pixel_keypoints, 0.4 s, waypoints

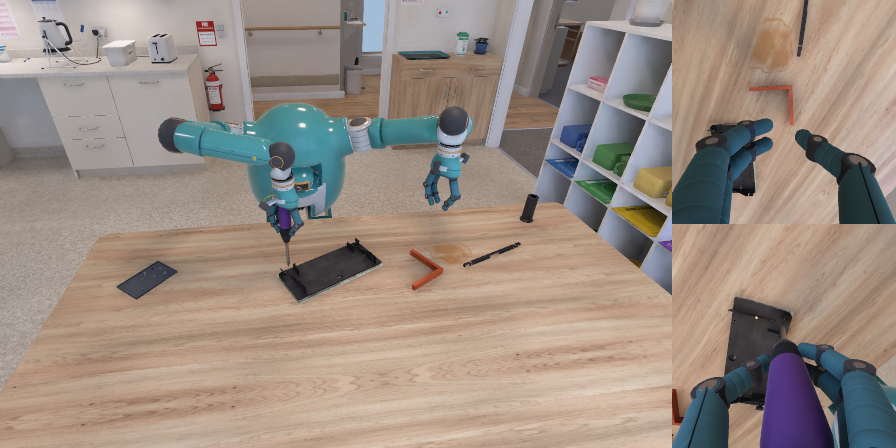R -142 15 1149, -1 80 60, -79 -37 48, 24, tips 0 -20 144, 12 22 146, -12 20 146. L 293 -61 1119, 0 84 55, 53 47 -71, 24, tips 0 21 145, 12 -20 147, -12 -20 147. Base. Camera 1586, 0 -84 -55

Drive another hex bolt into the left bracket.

R447461508454516510447510504t500525488i500475489m500479491 L609408500609472498596460503t500501500i500500500m500499500 B500500500
